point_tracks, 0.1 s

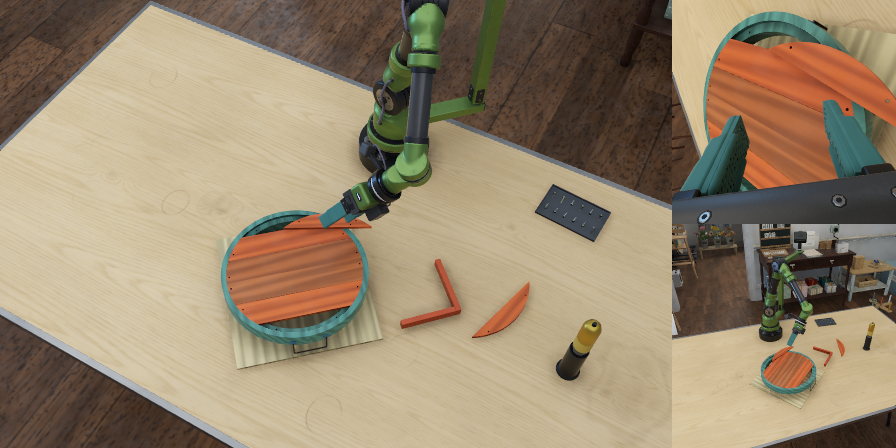R 4 -14 1590, -66 42 63, 62 -16 76, 64. Camera 1468, -1 -56 -83
0: (377.0, 190.0, 1.515)
1: (323.8, 219.4, 1.558)
2: (349.3, 213.1, 1.622)

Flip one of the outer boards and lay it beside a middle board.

0: (367.9, 186.2, 1.512)
1: (316.3, 213.4, 1.566)
2: (347.9, 215.8, 1.619)
